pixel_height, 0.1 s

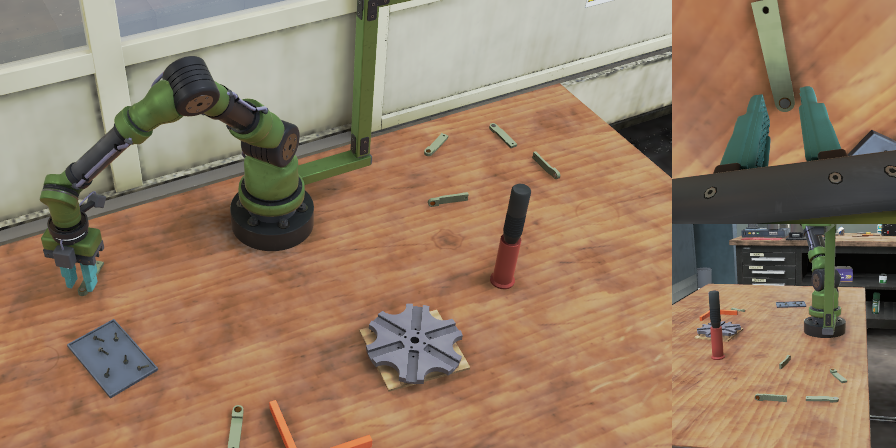R -445 1260 1197, 0 100 0, 98 0 -20, 29. Camera 1290, 2 68 74, 100 -3 0

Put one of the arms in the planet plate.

R081284020500500500500
